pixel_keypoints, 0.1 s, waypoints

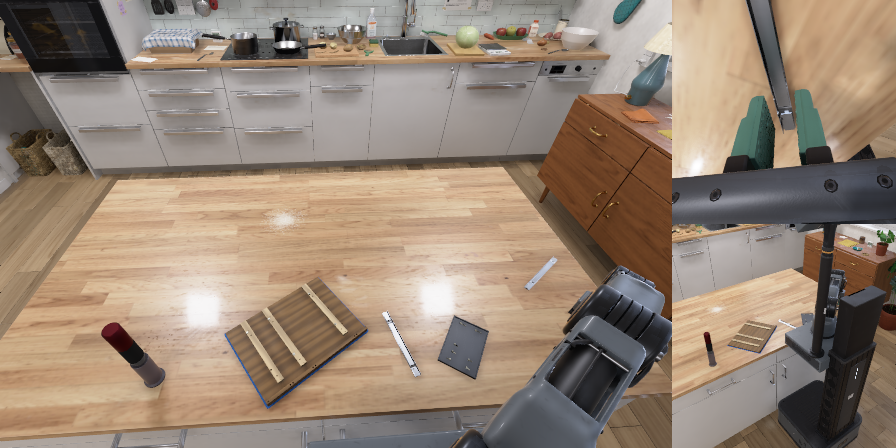R 635 275 846, 0 73 68, 62 54 -57, 21. Base. Camera 829, 0 -73 -68

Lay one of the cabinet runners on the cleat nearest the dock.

R765628528732657525748673526 B500500500
